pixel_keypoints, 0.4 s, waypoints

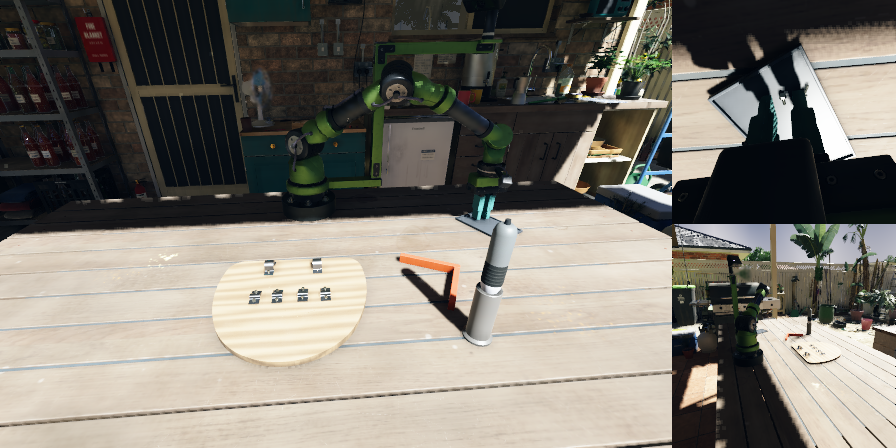R 423 -30 900, 3 88 47, 98 -10 14, 17. Camera 422, -2 -88 -47

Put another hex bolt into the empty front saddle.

R651425500638483501647482499
